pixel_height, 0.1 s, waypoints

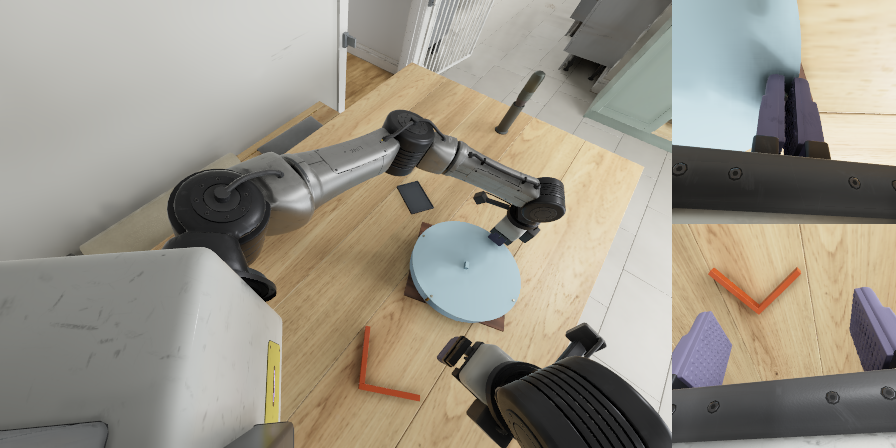R 199 410 -12, 13 98 12, 70 0 -71, 94. L 439 622 314, 0 100 0, 78 0 63, 5. Base. Camera 684, 0 87 50, 100 0 0

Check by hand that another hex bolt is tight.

R481381274 L494238054500500500495 B500500499
